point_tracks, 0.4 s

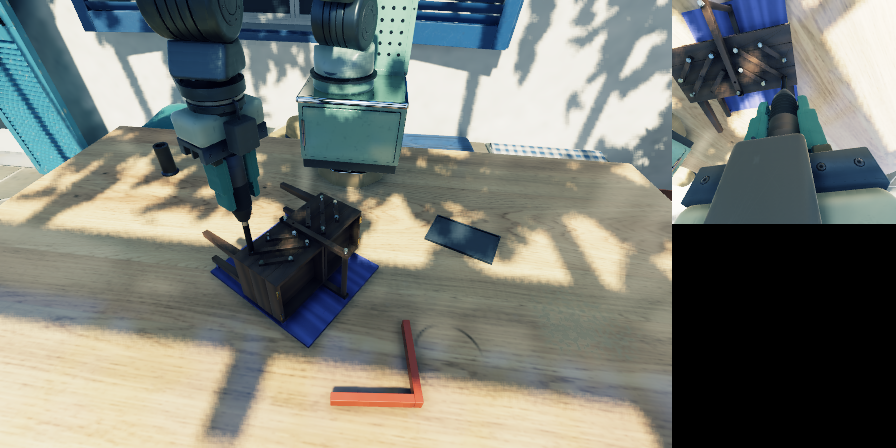R -136 -44 442, -1 75 66, -60 52 -60, 32. Camera 502, 1 -75 -66
0: (217.0, 105.8, 0.363)
1: (251.5, 183.2, 0.458)
2: (221.8, 200.6, 0.426)

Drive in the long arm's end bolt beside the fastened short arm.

0: (217.9, 109.8, 0.366)
1: (249.0, 187.2, 0.458)
2: (225.1, 201.3, 0.433)
